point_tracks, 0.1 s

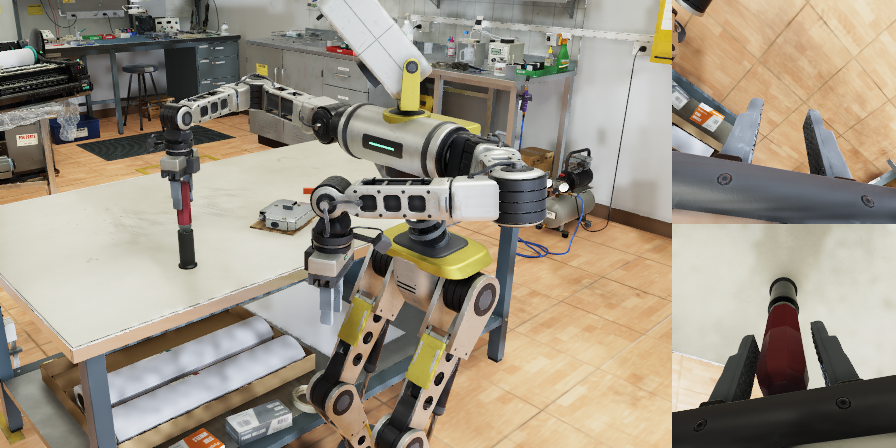R -376 -58 1650, -1 93 37, 25 -36 90, 48. L -8 151 1165, -2 93 36, -30 34 -89, 38. Base. Camera 730, 1 -93 -37
0: (178.4, 152.4, 1.606)
1: (175.7, 204.2, 1.619)
2: (188.2, 195.2, 1.681)
10: (331.2, 246.6, 1.121)
11: (325.0, 317.9, 1.139)
12: (335.3, 302.6, 1.191)
base: (0.000, 0.000, 0.000)

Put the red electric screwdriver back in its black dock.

0: (178.2, 141.3, 1.597)
1: (175.4, 193.4, 1.610)
2: (188.0, 184.9, 1.672)
10: (331.3, 246.5, 1.121)
11: (325.1, 317.8, 1.139)
12: (335.4, 302.5, 1.191)
